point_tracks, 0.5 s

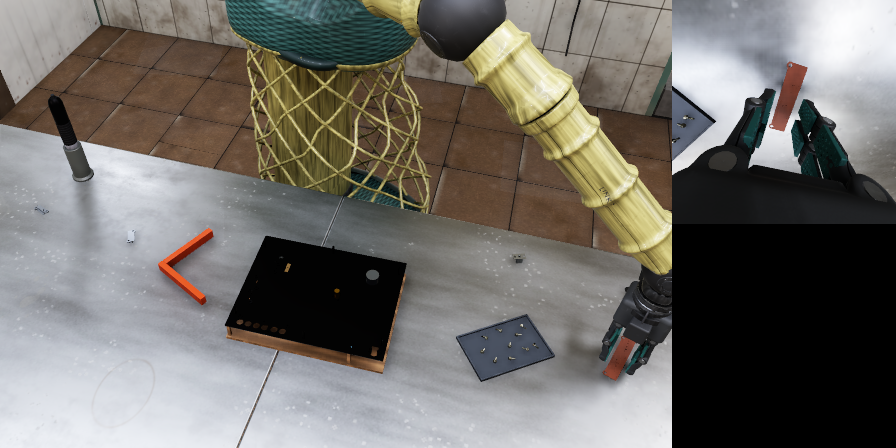R 498 221 1114, 0 69 73, 80 43 -41, 34. Base. Camera 1762, 0 -69 -73
0: (646.7, 310.0, 1.027)
1: (607.2, 342.7, 1.125)
2: (637.8, 358.7, 1.103)
base: (0.000, 0.000, 0.000)

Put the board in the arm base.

0: (644.0, 314.4, 1.033)
1: (605.0, 346.7, 1.131)
2: (635.4, 362.7, 1.109)
